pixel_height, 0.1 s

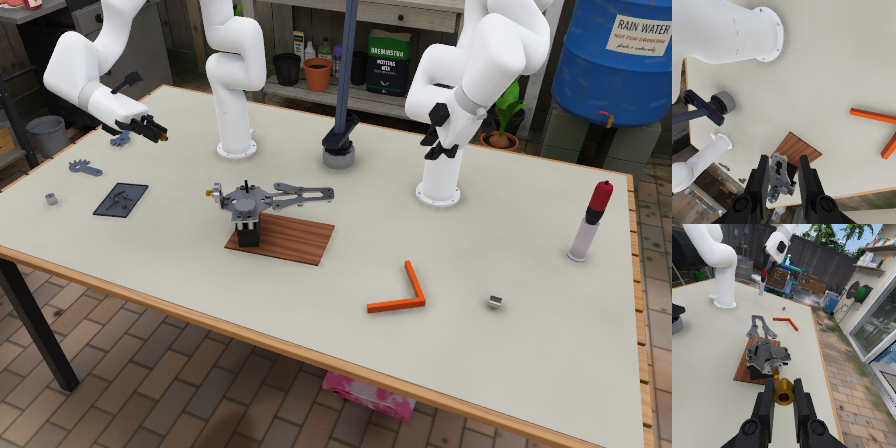R -428 608 1077, 87 35 -35, -25 -29 -92, 19. L 218 595 996, -34 88 33, 17 40 -90, 30. Camera 881, 0 64 77, 100 0 0

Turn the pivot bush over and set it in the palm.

R164111309494500475481 L409140292505497513500
